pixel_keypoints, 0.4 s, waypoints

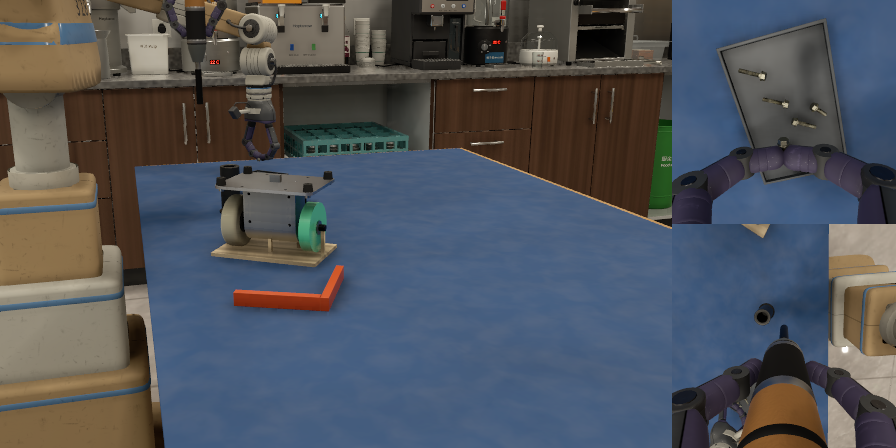R -262 -365 1361, 1 96 27, -99 5 -15, 30, tips 0 -24 146, 0 23 147. L -180 -152 1758, 1 96 28, -75 -18 64, 0, tips 0 7 129, 0 -7 130. Base. Camera 1139, 0 -96 -27

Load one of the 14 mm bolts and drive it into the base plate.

R356122500369207499351208501t500525489i500466483 L373298465374375461380375461t500495497i500510494
